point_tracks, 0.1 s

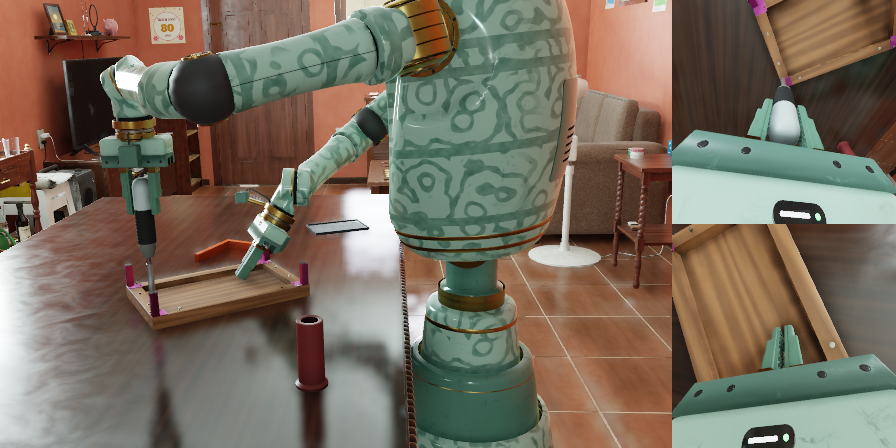R -194 100 1430, -53 85 3, -31 -23 92, 4. L -332 -30 1186, 3 96 28, 100 -1 -8, 32. Base. Camera 483, -3 -97 -26
0: (272.4, 222.5, 1.426)
1: (242.9, 273.1, 1.419)
2: (240.8, 269.7, 1.441)
10: (134.8, 136.5, 1.153)
11: (157.3, 205.6, 1.184)
12: (127.9, 205.9, 1.188)
base: (0.000, 0.000, 0.000)

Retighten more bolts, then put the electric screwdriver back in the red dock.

0: (272.4, 223.7, 1.427)
1: (243.2, 274.5, 1.418)
2: (240.8, 270.7, 1.443)
10: (134.6, 136.0, 1.153)
11: (154.5, 205.2, 1.185)
12: (130.4, 205.5, 1.188)
